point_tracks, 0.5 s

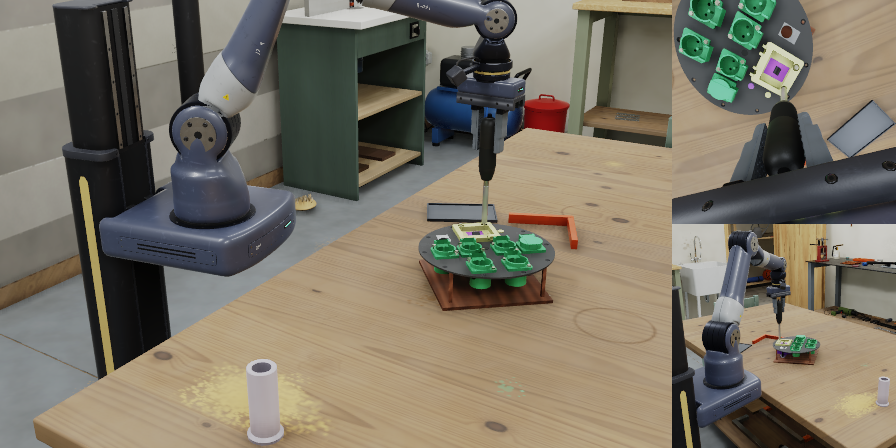R 274 -144 1467, 2 92 38, -79 -22 58, 31. Base. Camera 652, -2 -93 -38
0: (490.5, 77.0, 1.421)
1: (500.1, 145.5, 1.452)
2: (474.6, 140.9, 1.482)
base: (0.000, 0.000, 0.000)

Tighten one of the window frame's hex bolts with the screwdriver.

0: (489.6, 83.3, 1.426)
1: (491.3, 150.1, 1.466)
2: (481.4, 148.2, 1.477)
